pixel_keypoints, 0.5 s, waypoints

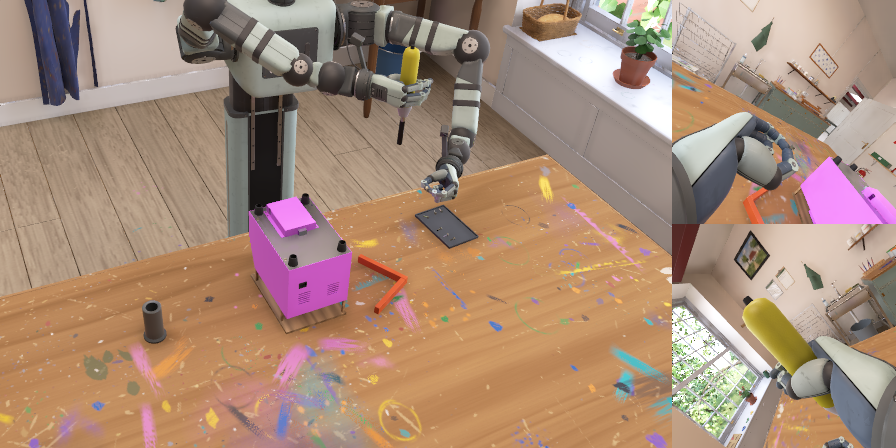R 188 -290 1546, 94 -20 29, 35 61 -71, 0, tips 11 45 98, 18 41 104, 3 37 103, -10 37 100. L 203 -74 1706, -83 33 -44, -55 -55 63, 0, tips 15 -34 90, 16 -44 91, 5 -38 53, -9 -36 47. Base. Camera 1218, 7 -77 -63

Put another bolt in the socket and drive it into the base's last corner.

R536301500587284501593293499t508518489i498480489m502495497r500501500 L620433498580443490585450490t500496499i501505496m500501501r500501500 B500500500
